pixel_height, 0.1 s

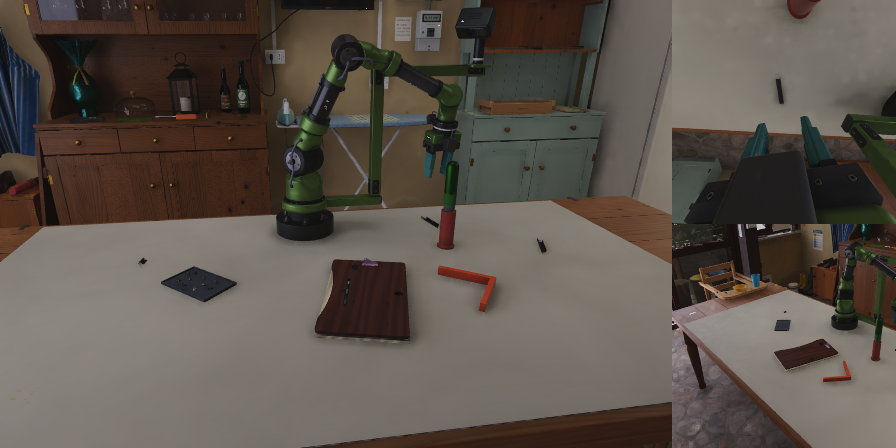R 294 338 1297, -7 99 15, -91 0 -42, 47. Camera 507, 0 36 93, 100 0 0

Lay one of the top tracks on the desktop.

R433185121501504500500
